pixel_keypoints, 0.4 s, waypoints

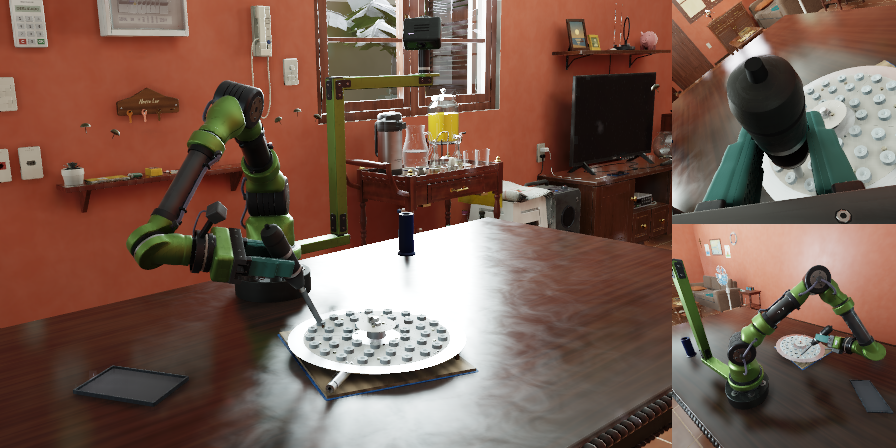R -88 62 1152, 94 12 33, 22 52 -83, 36. Camera 1228, -3 -98 -21

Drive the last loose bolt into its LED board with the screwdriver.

R376546500444543496449567503
